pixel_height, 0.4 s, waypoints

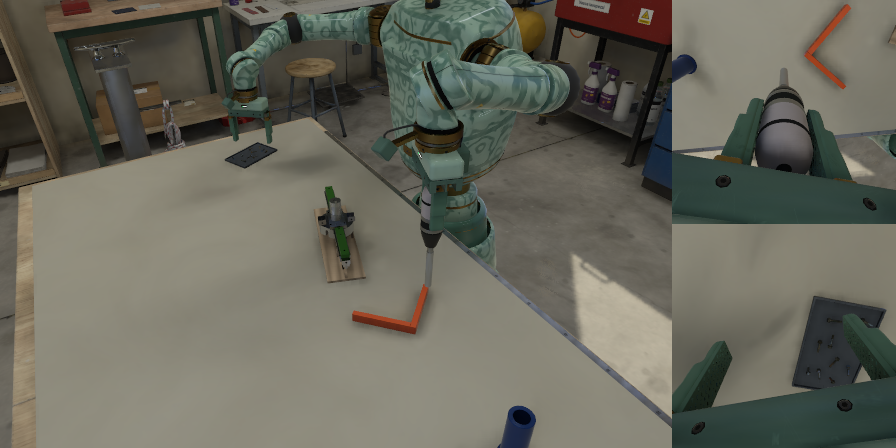R -287 673 1438, 0 100 -7, -96 2 27, 100. L 128 461 675, 0 100 0, -11 0 99, 36. Base. Camera 779, -3 57 82, 100 5 0

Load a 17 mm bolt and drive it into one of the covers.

R240136085508515499500 L432213319500500500464 B500500500
